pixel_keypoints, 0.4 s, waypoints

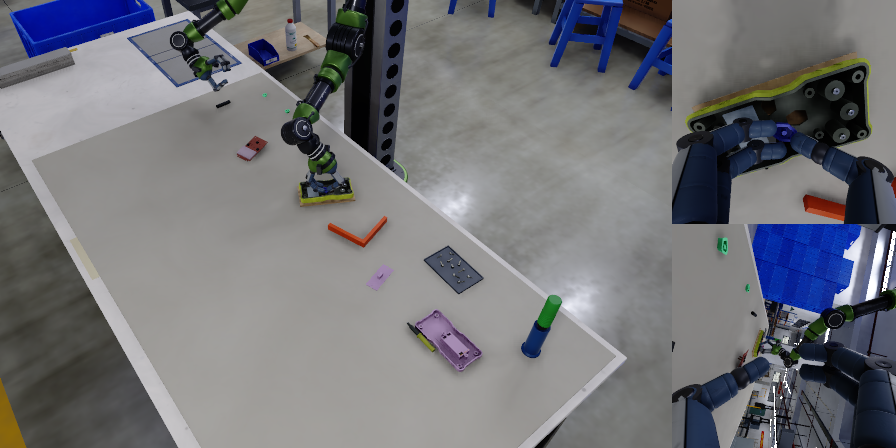R -406 -555 2067, 88 35 -33, 17 -87 -47, 28, tips 0 -23 130, 12 23 131, -12 22 130. L -35 -107 1768, 6 70 71, 97 14 -22, 8, tips 0 15 129, 12 -15 131, -12 -4 129. Base. Camera 1995, 0 -69 -73

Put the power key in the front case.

R367266500391286499392271501t500500500i500500500m500500500 L488404500493447501487447498t500497498i500505497m500500500 B500500500
